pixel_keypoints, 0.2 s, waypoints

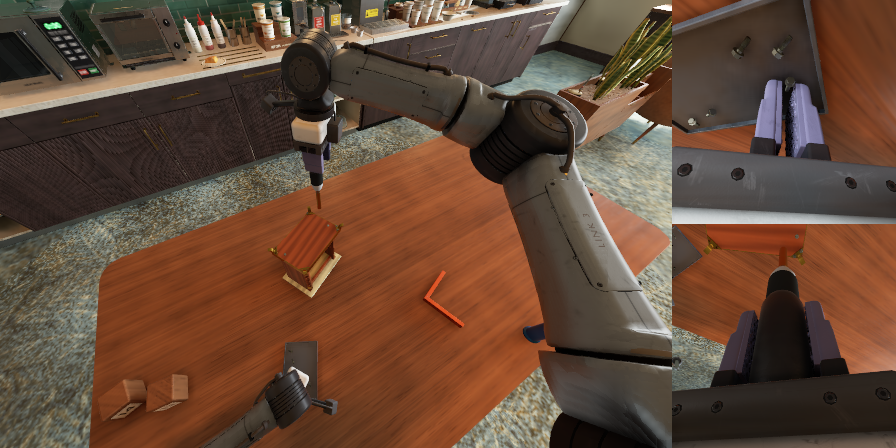R -38 -135 478, -1 59 81, 28 -77 57, 34. L -120 441 600, -14 53 84, -43 73 -54, 8. Base. Head -27 54. Camera 762, 0 -59 -81

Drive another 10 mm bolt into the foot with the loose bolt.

R477315500480406521482398480 L453753499452752503456739496 B500500500 E500500
